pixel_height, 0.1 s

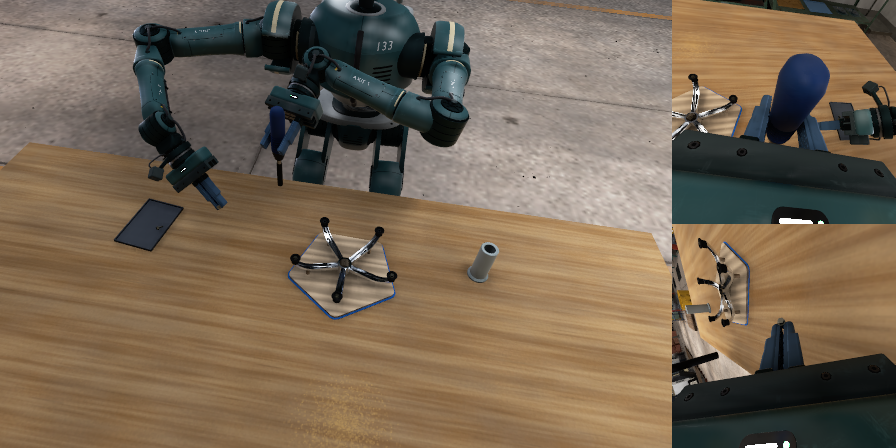R -225 731 738, 63 67 -38, -74 67 -4, 3. L -93 567 749, -40 47 -79, -89 0 45, 31. Base. Camera 808, 5 73 68, 100 -6 0

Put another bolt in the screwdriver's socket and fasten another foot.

R238198075464480503498 L273144241500500500469 B500500500
